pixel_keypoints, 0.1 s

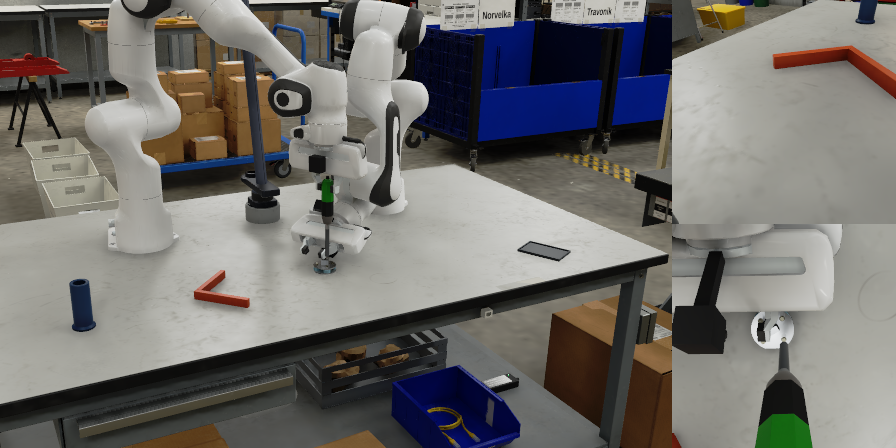R -20 -88 1808, -1 94 34, 82 20 -53, 27. L -54 68 1909, -52 57 -63, -83 -18 52, 40. Camera 749, 1 -94 -34

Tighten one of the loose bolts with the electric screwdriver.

R491368500487441496494443504 L502500501468538502487546502
